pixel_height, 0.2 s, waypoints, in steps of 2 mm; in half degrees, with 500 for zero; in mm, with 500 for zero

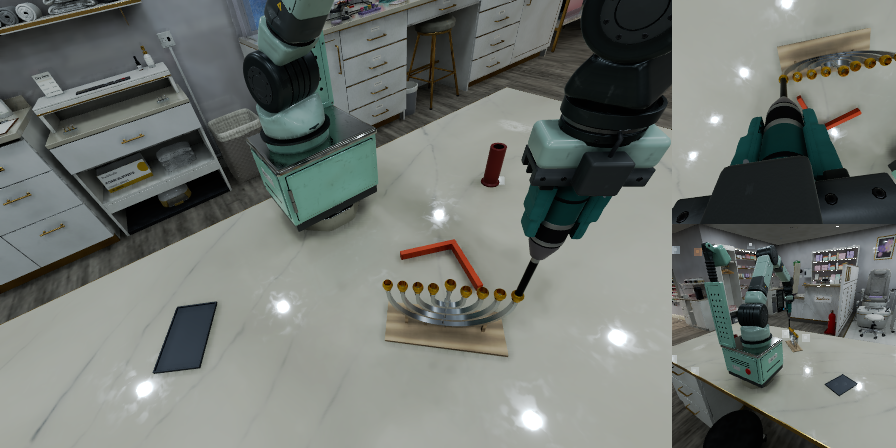R 220 286 264, 0 100 0, -98 -1 21, 37. Camera 1330, -10 68 72, 99 15 0

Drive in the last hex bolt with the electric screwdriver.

R551223521500500500484
